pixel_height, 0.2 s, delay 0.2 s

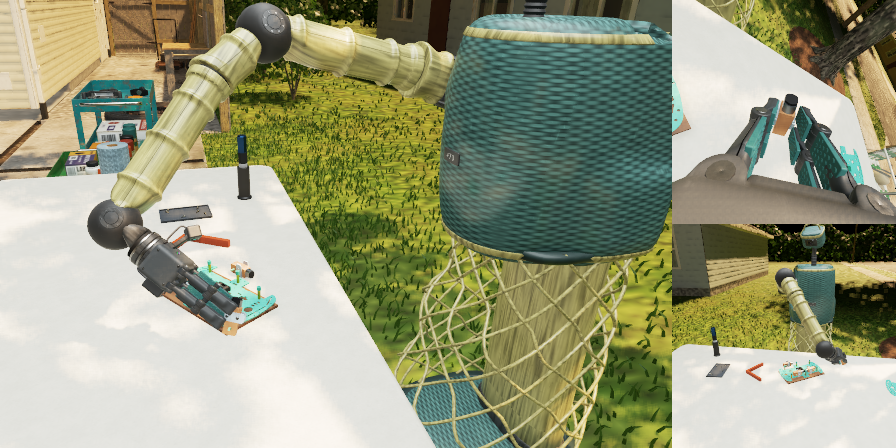R -181 484 736, 79 56 -24, 3 -43 -90, 25. Base. Camera 599, 1 40 92, 100 -3 0

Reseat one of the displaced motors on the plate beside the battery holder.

R223295124476482516489 B500500500
